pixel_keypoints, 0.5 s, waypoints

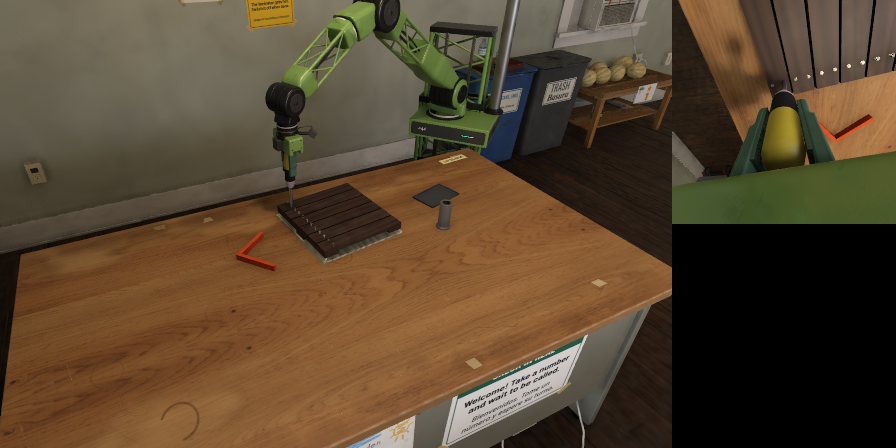R -148 -163 1506, 0 83 56, 54 48 -69, 33. Base. Camera 876, -1 -83 -56

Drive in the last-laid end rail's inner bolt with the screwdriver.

R451373502452423494455427509 B500500500
